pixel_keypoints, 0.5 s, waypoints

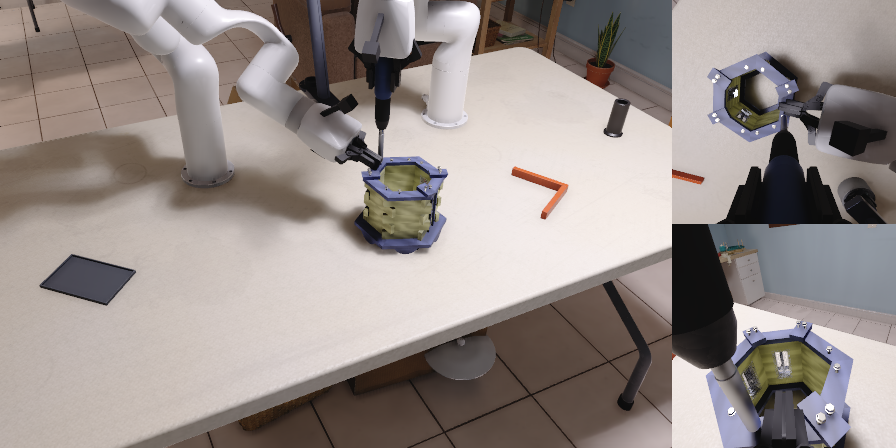R 67 -131 1234, 83 54 -11, -49 62 -61, 0. L 88 -273 1137, 1 78 62, -95 -19 25, 34. Camera 1572, 0 -79 -62

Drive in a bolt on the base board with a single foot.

R482358502533400506528411503 L551181500542277496552279504
